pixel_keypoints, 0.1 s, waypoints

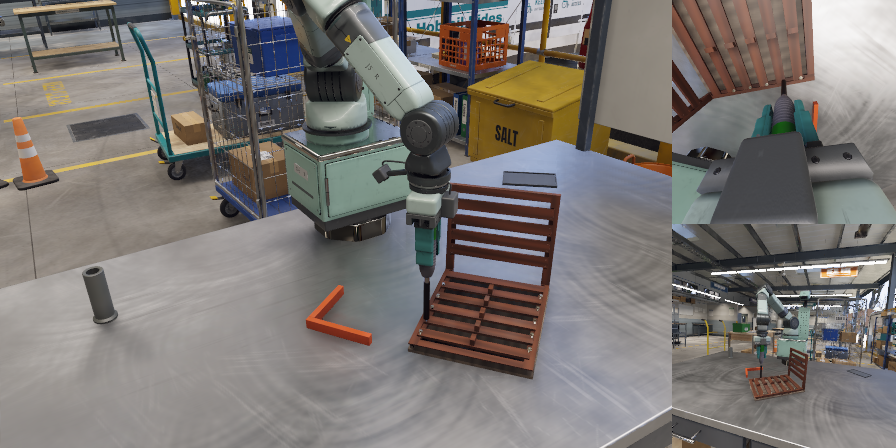R 158 50 991, 6 89 45, -40 43 -81, 30. Camera 656, -6 -89 -44

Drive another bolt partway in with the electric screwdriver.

R591446500592537488588546512
